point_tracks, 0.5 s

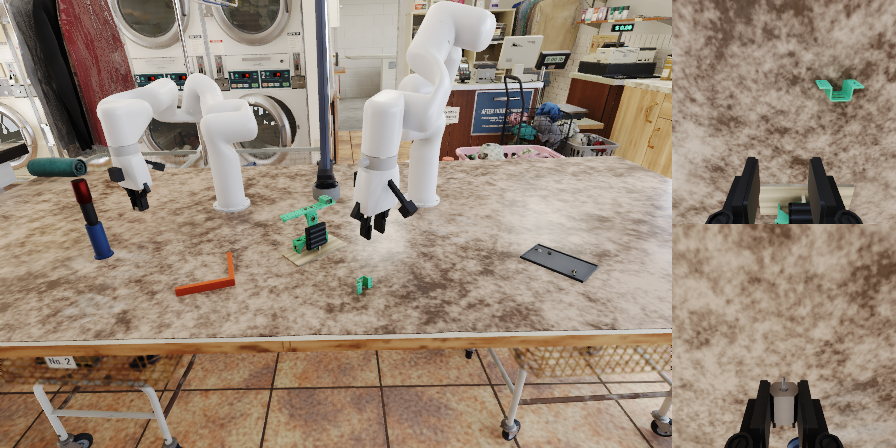R -591 -67 1134, 2 89 45, 88 20 -44, 19. L 85 3 865, -2 86 51, -77 31 -56, 36. Camera 525, -3 -89 -45
0: (127.5, 162.2, 1.080)
1: (134.2, 199.5, 1.143)
2: (142.6, 201.8, 1.126)
10: (376.2, 176.2, 0.804)
11: (363.1, 228.4, 0.850)
12: (380.5, 220.7, 0.881)

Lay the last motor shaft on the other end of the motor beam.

0: (158.0, 158.0, 1.032)
1: (164.8, 198.1, 1.089)
2: (171.0, 198.5, 1.085)
10: (357.9, 208.8, 0.794)
11: (348.8, 262.0, 0.832)
12: (366.9, 252.9, 0.864)
